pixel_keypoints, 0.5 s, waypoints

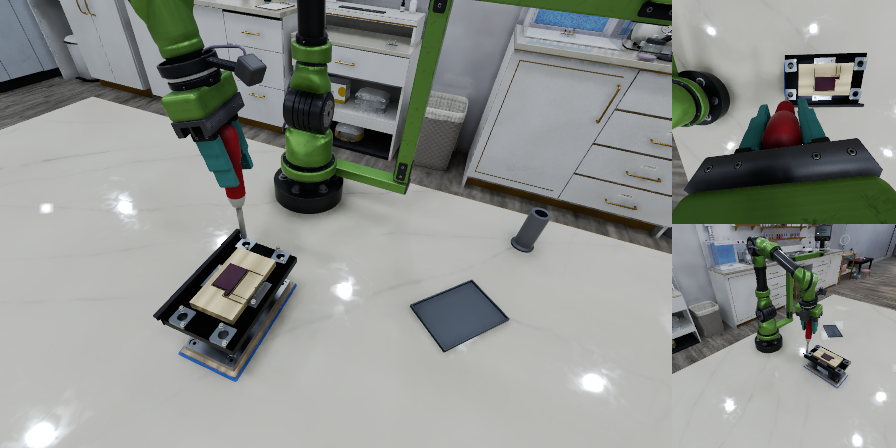R -147 -79 477, 19 77 62, -22 64 -73, 38. Camera 500, 6 -74 -67

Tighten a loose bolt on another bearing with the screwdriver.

R363297509402417479396428537
